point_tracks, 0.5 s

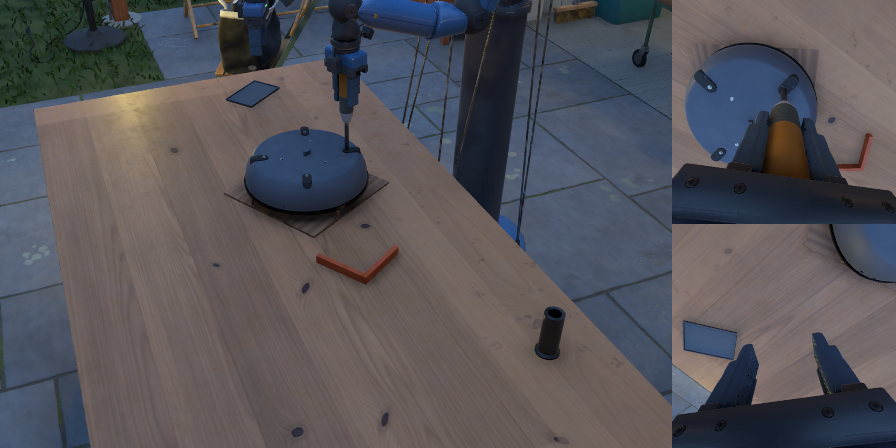R -203 -467 2060, 0 81 58, -10 58 -81, 60. L 24 -296 1850, 2 81 59, 68 42 -59, 34. Base. Camera 1855, -1 -81 -59
0: (254.6, -0.5, 1.990)
1: (260.0, 38.4, 2.093)
2: (254.6, 50.6, 2.028)
10: (344.8, 48.9, 1.779)
11: (353.3, 100.5, 1.834)
12: (337.4, 93.0, 1.866)
base: (0.000, 0.000, 0.000)

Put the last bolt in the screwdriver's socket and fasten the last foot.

0: (254.3, -0.2, 1.990)
1: (259.7, 38.7, 2.092)
2: (254.3, 50.9, 2.028)
10: (345.1, 51.3, 1.783)
11: (351.9, 102.0, 1.841)
12: (339.5, 96.1, 1.866)
